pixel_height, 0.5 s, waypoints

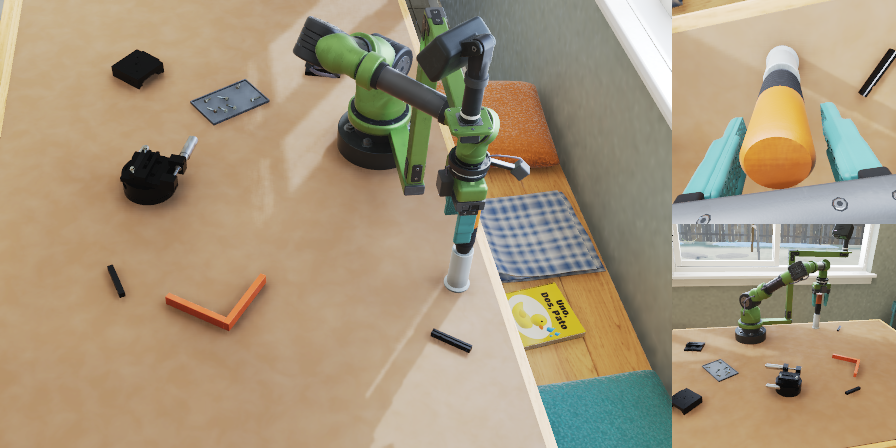R 264 1193 1223, -1 100 0, 14 0 -99, 60. Camera 1354, 3 70 71, 100 -4 0

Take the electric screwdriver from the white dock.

R467221160500501499500
